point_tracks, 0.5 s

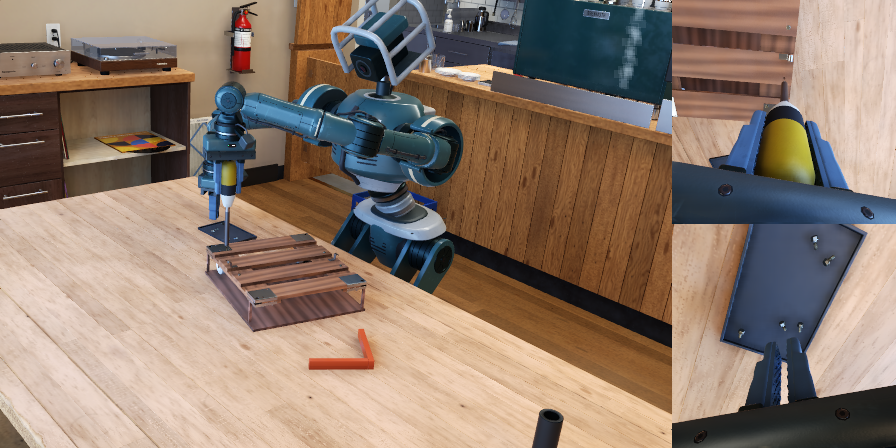R -346 -28 2088, -9 93 36, -16 34 -93, 8. L -246 -82 1679, -8 93 37, -94 6 -35, 35. Base. Camera 803, 8 -93 -36
0: (214.3, 172.8, 2.046)
1: (214.7, 211.7, 2.101)
2: (211.6, 214.9, 2.075)
10: (228.7, 135.8, 1.634)
11: (215.1, 187.3, 1.669)
12: (238.9, 186.4, 1.688)
base: (0.000, 0.000, 0.000)

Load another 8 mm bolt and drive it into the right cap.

0: (214.0, 179.0, 2.051)
1: (214.5, 217.5, 2.107)
2: (211.2, 220.9, 2.080)
10: (228.5, 139.2, 1.638)
11: (222.6, 190.2, 1.679)
12: (231.2, 189.8, 1.686)
